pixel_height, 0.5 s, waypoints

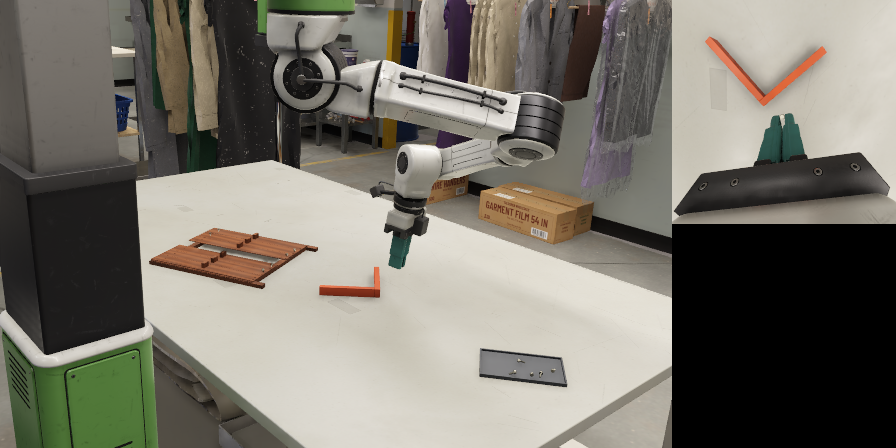R 147 565 1452, -13 99 6, 53 1 85, 6. Base. Camera 644, 1 32 95, 100 -3 0

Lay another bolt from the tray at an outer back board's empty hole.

R354242076503429509494 B500500500
